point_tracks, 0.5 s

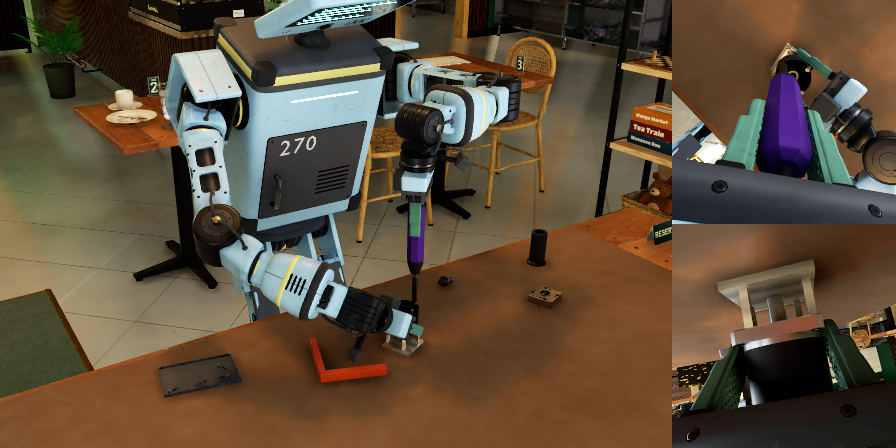R 139 210 1559, 47 25 85, -82 -22 52, 60. L 159 4 1484, 2 92 40, -24 39 -89, 32. Camera 870, -1 -91 -40
0: (377.8, 316.0, 1.457)
1: (419.3, 330.1, 1.538)
2: (385.8, 318.7, 1.579)
10: (417.2, 167.3, 1.436)
11: (413.5, 230.2, 1.461)
12: (417.3, 219.7, 1.508)

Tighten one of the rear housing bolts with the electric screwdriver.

0: (377.8, 316.6, 1.458)
1: (417.9, 330.5, 1.540)
2: (387.0, 319.9, 1.579)
10: (417.6, 169.2, 1.438)
11: (414.0, 231.4, 1.466)
12: (417.4, 222.1, 1.507)
